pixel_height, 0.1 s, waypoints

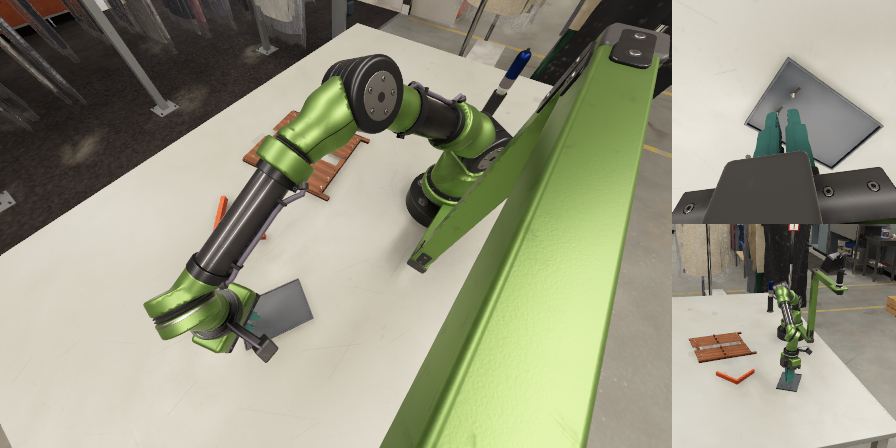R -173 484 43, -1 100 1, 35 -1 94, 10. Camera 528, 0 88 48, 100 0 0

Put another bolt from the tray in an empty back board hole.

R247319045500534501501
